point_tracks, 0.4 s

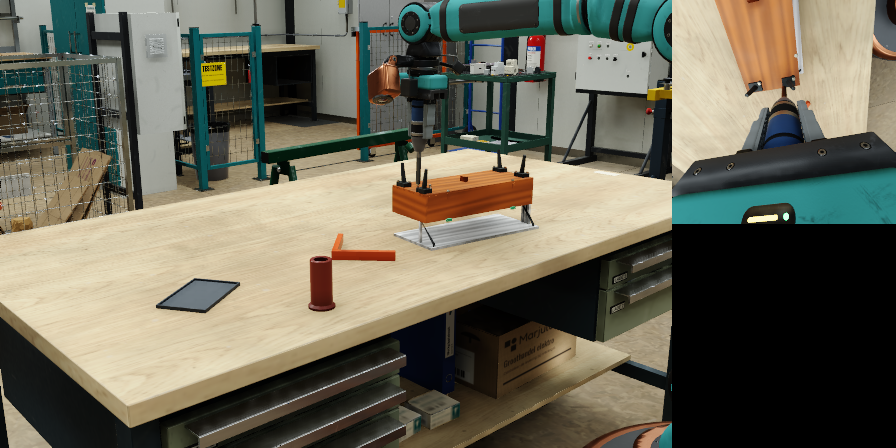R 178 -195 1681, -1 97 25, 57 21 -79, 37. Camera 505, -2 -96 -26
0: (421.1, 73.6, 1.650)
1: (410.6, 129.4, 1.703)
2: (428.1, 132.7, 1.658)

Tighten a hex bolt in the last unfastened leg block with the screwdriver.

0: (420.7, 75.6, 1.651)
1: (411.8, 131.6, 1.701)
2: (426.2, 134.3, 1.663)
